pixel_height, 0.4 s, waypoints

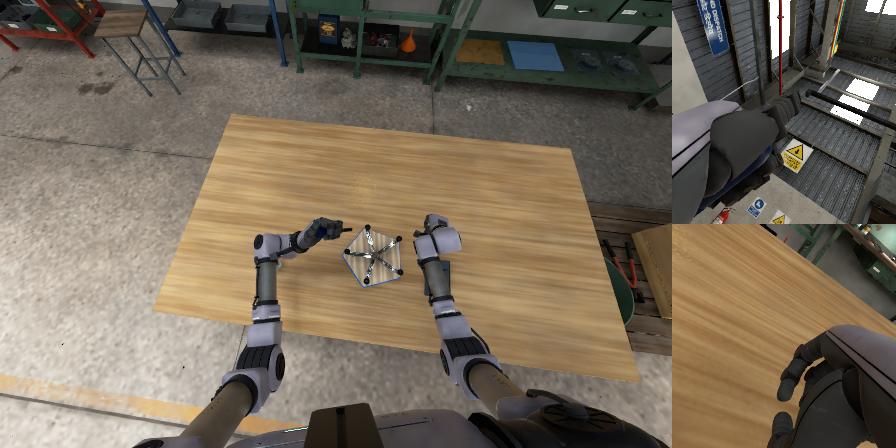R 363 854 304, 0 100 0, 36 0 93, 2, tips 16 34 108, 22 58 109, 5 43 74, -11 40 66, -27 38 59. L 7 541 157, 77 -35 -53, -25 61 -75, 0, tips 66 -95 79, 22 -49 79, 5 -46 77, -11 -43 75, -29 -50 76. Base. Camera 890, 0 93 36, 100 0 0

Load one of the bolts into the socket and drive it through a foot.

R425229036t500500500i500500500m500500500r500500500l500500500 L338243350500500500500t499499500i500500496m500500496r500500496l500501499 B480494501
